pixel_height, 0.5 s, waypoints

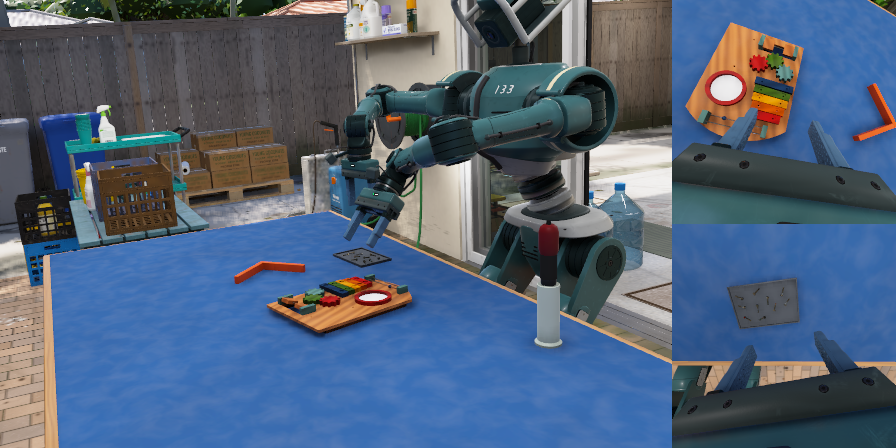R 45 378 1814, 0 100 0, -59 0 81, 81. L 28 402 1531, -54 74 -39, -62 -4 78, 72. Base. Camera 520, -2 23 97, 100 7 0

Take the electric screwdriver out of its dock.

R361202142 L412215193535468488497
